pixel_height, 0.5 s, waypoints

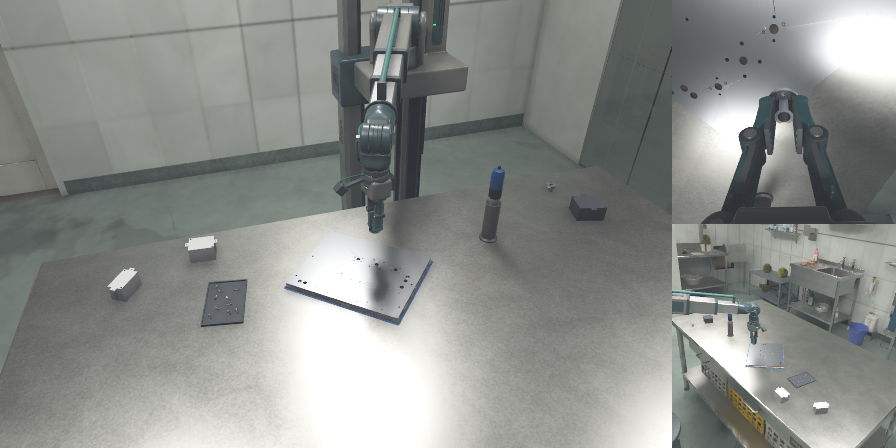R 70 726 1053, -1 100 -2, -40 2 92, 14. Base. Camera 831, -2 57 82, 100 4 0

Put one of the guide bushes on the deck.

R358247054503510500494
